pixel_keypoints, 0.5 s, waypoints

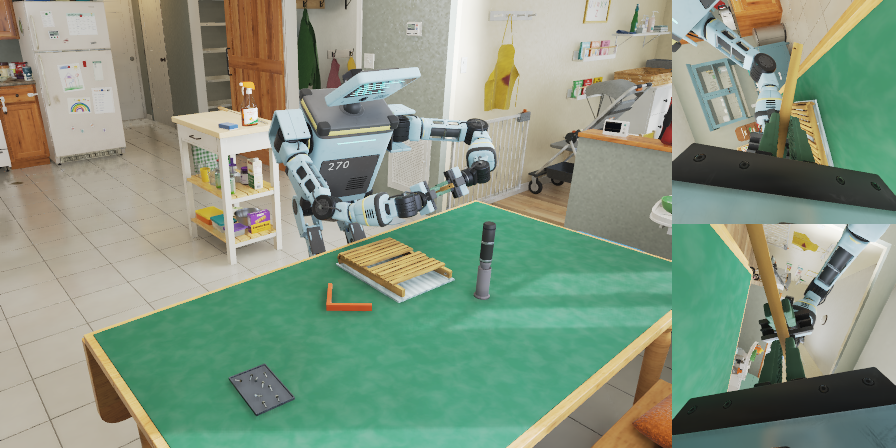R 373 -119 1938, 64 -28 71, -38 -92 -2, 7. L 373 -121 1997, -91 39 -17, 39 92 2, 14. Base. Camera 804, 0 -93 -37

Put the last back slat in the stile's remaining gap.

R582461501602456501597442501 L623434500597455500596448500 B500500499
